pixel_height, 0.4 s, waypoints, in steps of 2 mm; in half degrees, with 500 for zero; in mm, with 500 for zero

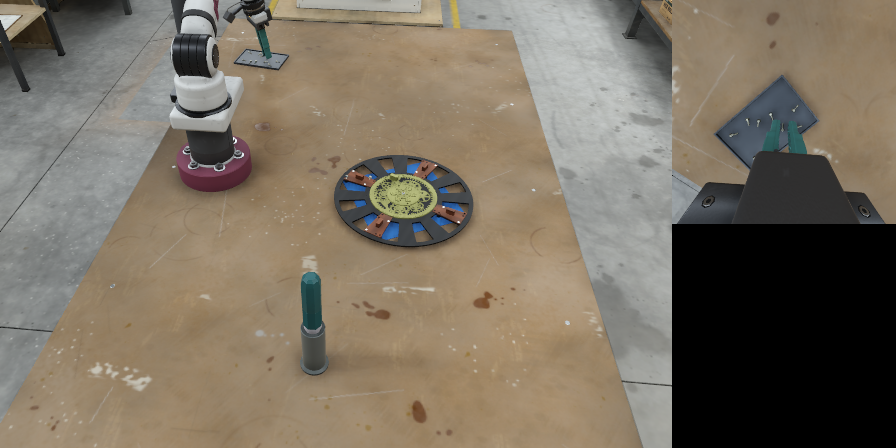R -210 768 1563, 16 98 8, 48 0 -88, 11. Camera 1563, 0 69 72, 100 0 0

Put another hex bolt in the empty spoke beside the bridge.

R261056392500500501500
